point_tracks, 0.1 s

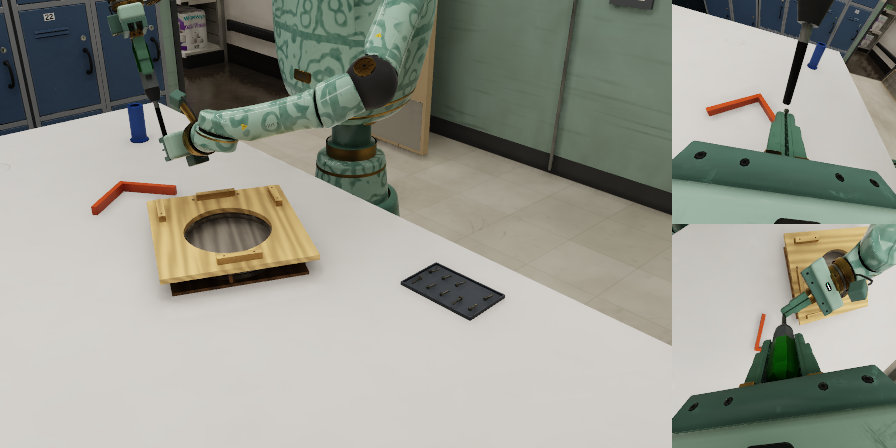R -382 -311 1395, 23 95 20, 30 13 -95, 30. L -335 -153 1422, -59 8 81, 76 -31 58, 2. Base. Camera 1402, 0 -89 -46
0: (127.8, 7.9, 1.371)
1: (144.8, 69.4, 1.419)
2: (145.8, 67.3, 1.372)
10: (196.5, 138.4, 1.325)
11: (176.3, 147.3, 1.428)
12: (166.8, 149.9, 1.416)
base: (0.000, 0.000, 0.000)

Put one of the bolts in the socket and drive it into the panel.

0: (128.7, 8.2, 1.372)
1: (145.9, 69.3, 1.413)
2: (146.6, 67.8, 1.379)
10: (196.6, 138.4, 1.325)
11: (176.0, 147.4, 1.428)
12: (167.3, 149.7, 1.416)
